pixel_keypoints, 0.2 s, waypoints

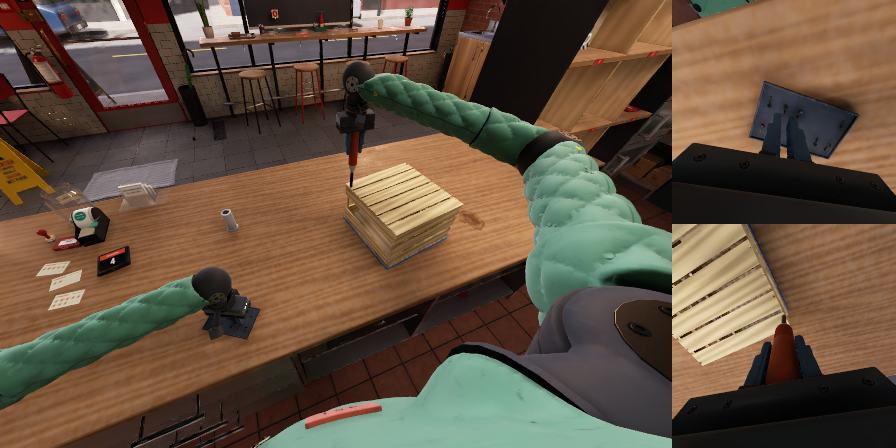R 59 -250 809, -1 68 73, -96 21 -21, 31. L -299 290 729, 0 69 72, -100 -7 6, 9. Base. Head -21 46. Camera 1523, 0 -69 -72

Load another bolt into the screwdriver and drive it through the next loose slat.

R519333503521386501510389503 L388615500395641501408642500 B500500500
